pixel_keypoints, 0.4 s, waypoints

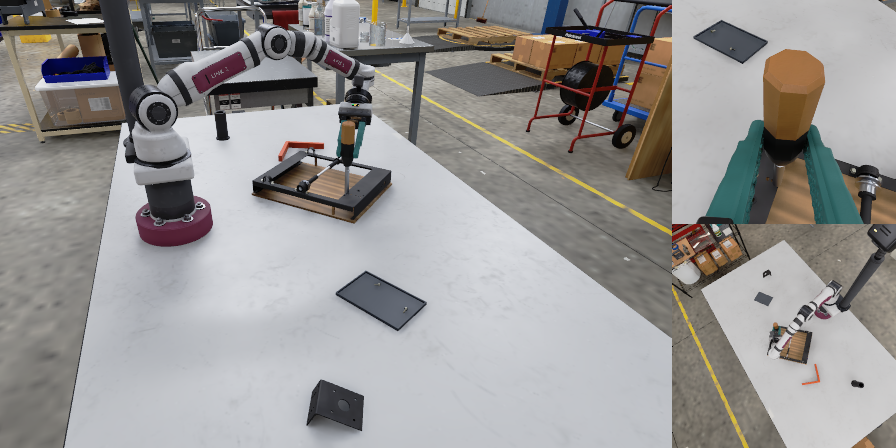R 29 -176 1095, -18 89 -41, -98 -12 17, 30. Camera 575, 1 -86 -52

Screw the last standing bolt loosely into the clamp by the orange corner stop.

R519332499515391501507390497
